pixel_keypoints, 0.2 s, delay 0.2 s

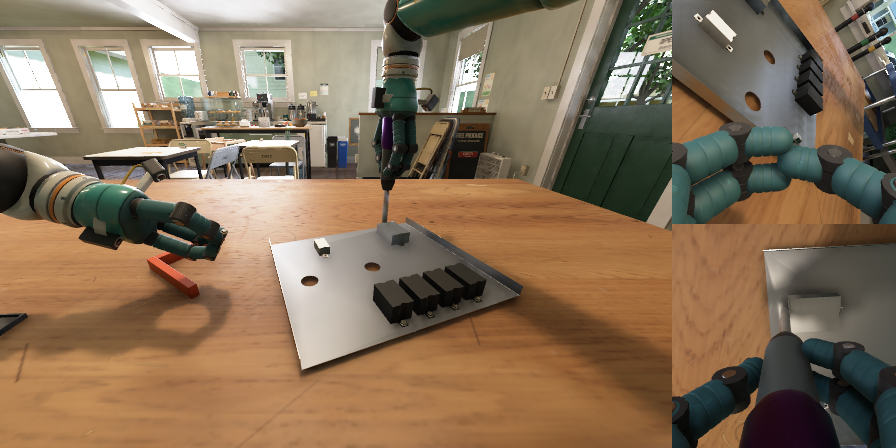R 102 -111 468, -4 92 39, 35 38 -86, 19, tips 0 -19 145, 12 19 147, -12 17 146. L -144 23 308, 92 31 23, 35 -42 -84, 0, tips 0 5 129, 12 -4 130, -12 -3 130. Base. Head 0 24. Camera 234, 0 -91 -41

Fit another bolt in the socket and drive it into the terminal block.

R559319510548419495554423522t500530483i500474489m500475489 L291486509394521505395530505t500497498i500503498m500503498 E500500
